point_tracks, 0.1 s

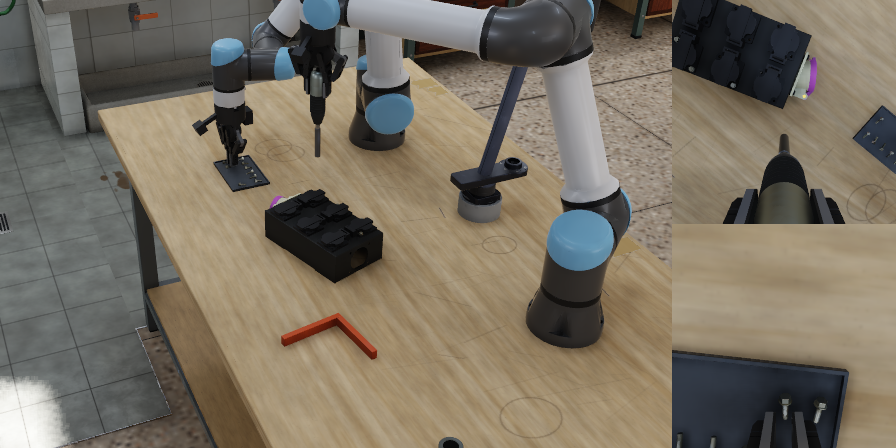R -258 -171 2326, -2 83 55, -52 -48 71, 10. L -40 -302 2028, -1 84 54, -90 -25 37, 34. Camera 1946, 2 -83 -55
0: (229.1, 111.1, 2.259)
1: (234.0, 157.1, 2.315)
2: (228.7, 151.9, 2.336)
10: (316.7, 31.3, 1.963)
11: (305.6, 81.5, 2.037)
12: (327.6, 86.3, 2.018)

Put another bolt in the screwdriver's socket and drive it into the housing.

0: (229.1, 113.0, 2.262)
1: (234.0, 158.8, 2.318)
2: (228.8, 153.7, 2.339)
10: (316.7, 30.8, 1.962)
11: (307.6, 81.5, 2.035)
12: (325.6, 85.5, 2.019)
